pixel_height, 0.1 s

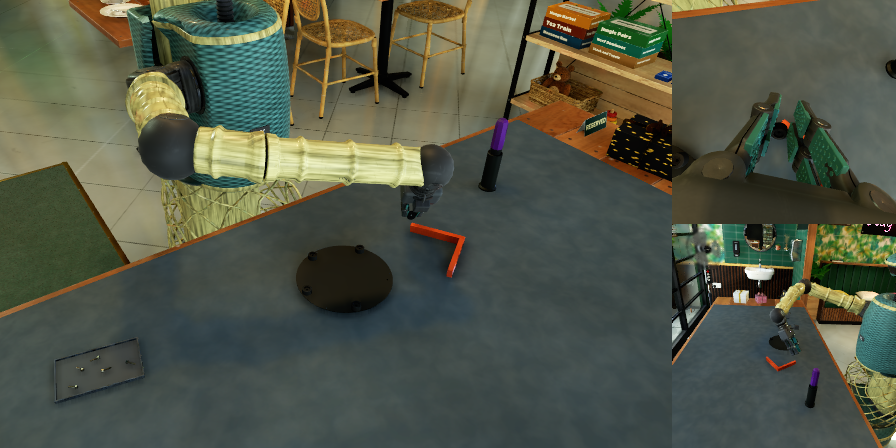R 198 744 1040, -1 81 59, 100 0 1, 20. Camera 830, 2 61 79, 100 -3 0

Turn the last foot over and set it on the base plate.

R405216082477500500492
